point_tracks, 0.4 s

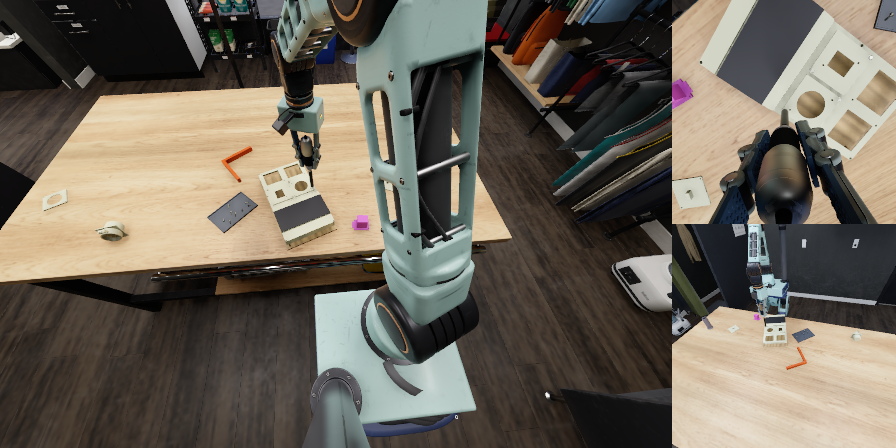R -82 -190 670, 0 50 86, -97 -22 13, 31. Base. Camera 1428, 0 -50 -87
0: (302.5, 124.1, 0.566)
1: (315.7, 161.1, 0.667)
2: (299.7, 158.0, 0.673)
base: (0.000, 0.000, 0.000)

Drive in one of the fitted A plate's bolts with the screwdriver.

0: (304.1, 125.2, 0.570)
1: (315.1, 162.0, 0.670)
2: (302.9, 159.2, 0.676)
